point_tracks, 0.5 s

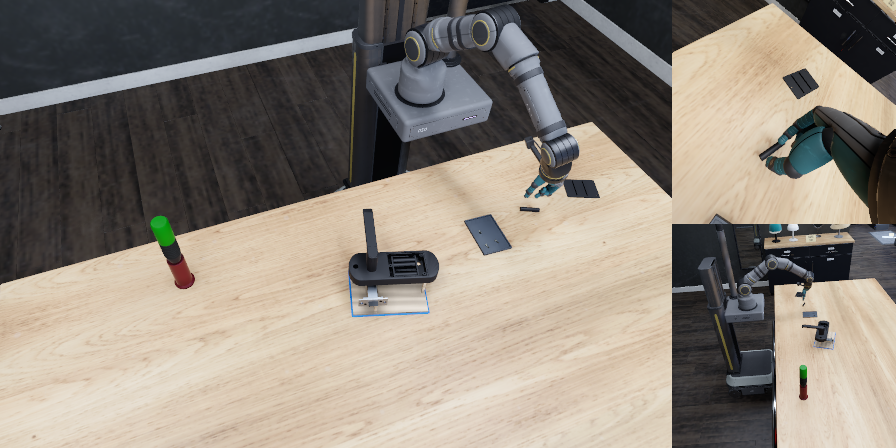R 512 -76 1291, -39 51 77, 90 1 44, 13, tips 13 21 104, 13 57 105, 5 36 62. Base. Camera 1789, 0 -62 -79
0: (566.7, 166.1, 1.199)
1: (527.7, 193.6, 1.284)
2: (536.9, 194.1, 1.299)
3: (0.013, 0.021, 0.104)
4: (0.013, 0.057, 0.105)
5: (0.005, 0.036, 0.062)
base: (0.000, 0.000, 0.000)

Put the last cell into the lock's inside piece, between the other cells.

0: (559.3, 161.7, 1.205)
1: (528.4, 197.1, 1.283)
2: (533.6, 192.0, 1.303)
5: (0.005, 0.036, 0.061)
